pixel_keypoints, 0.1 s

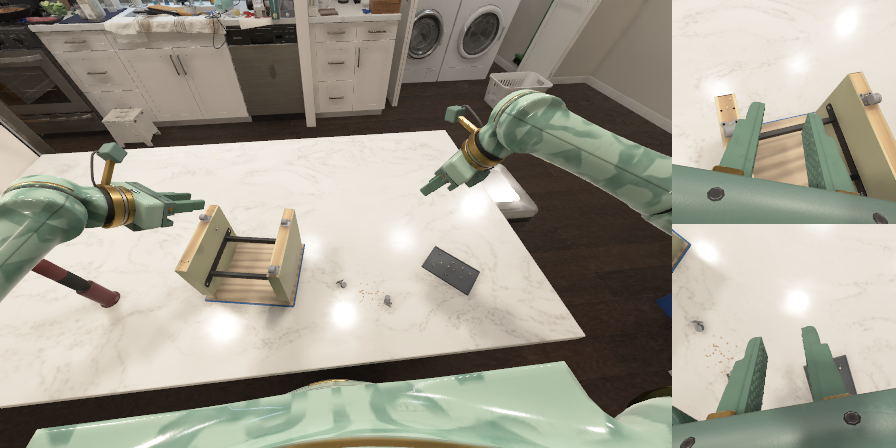R 216 -87 544, -31 32 90, 69 -57 44, 29. L -309 -49 512, 37 -14 92, 88 38 -29, 32. Base. Camera 679, 0 -61 -79

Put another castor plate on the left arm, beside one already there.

R636396499587450499598434499 L289471501363471501346458501 B500479500
